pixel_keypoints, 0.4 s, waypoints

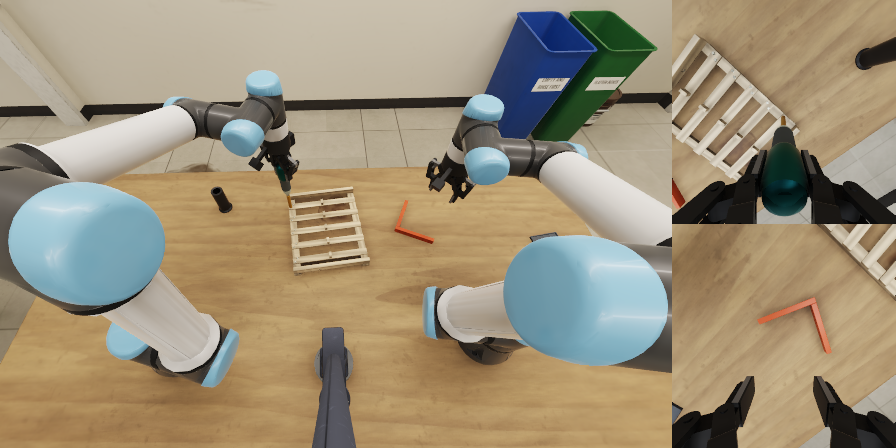R 320 -98 855, 0 54 84, -73 -58 37, 63. L -161 -159 870, 0 53 85, -79 -52 32, 37. Camera 850, 0 -53 -85

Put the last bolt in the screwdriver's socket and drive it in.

R620407500 L440377504441417502452428505
